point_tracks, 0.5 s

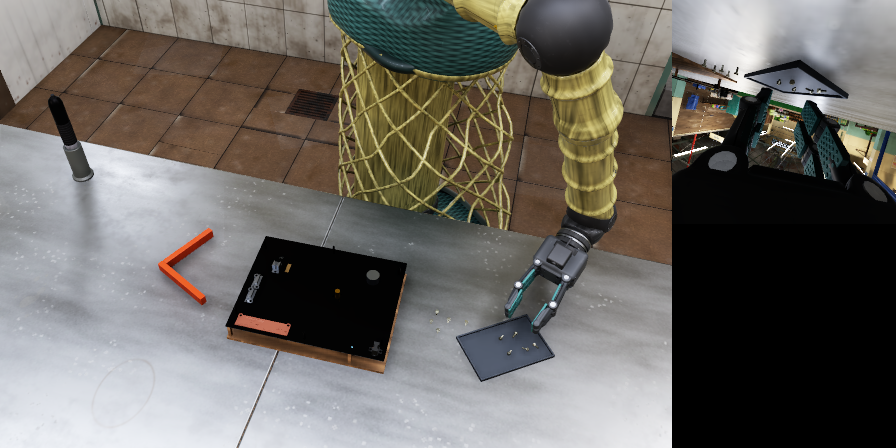R 340 160 1152, -59 78 -20, 77 47 -44, 41. Base. Camera 1762, 0 -69 -73
0: (559.5, 259.4, 1.177)
1: (509.4, 303.3, 1.166)
2: (540.1, 321.5, 1.139)
base: (0.000, 0.000, 0.000)

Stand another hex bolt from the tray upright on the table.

0: (554.2, 265.1, 1.189)
1: (513.3, 312.3, 1.162)
2: (530.2, 321.7, 1.148)
